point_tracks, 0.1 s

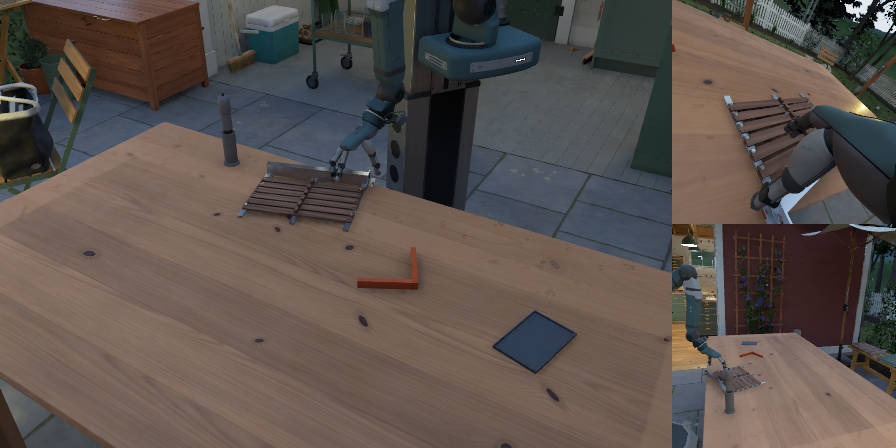R 57 -133 1680, 7 94 34, -95 17 -28, 96, tips 16 -11 123, 21 106 124, 4 105 125. Base. Camera 880, -1 -83 -55
0: (353.4, 129.1, 1.639)
1: (376.3, 170.1, 1.696)
2: (335.8, 176.7, 1.664)
3: (0.016, -0.011, 0.123)
4: (0.021, 0.106, 0.124)
5: (0.004, 0.105, 0.125)
base: (0.000, 0.000, 0.000)

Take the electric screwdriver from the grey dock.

3: (0.015, -0.011, 0.123)
4: (0.021, 0.105, 0.125)
5: (0.004, 0.105, 0.126)
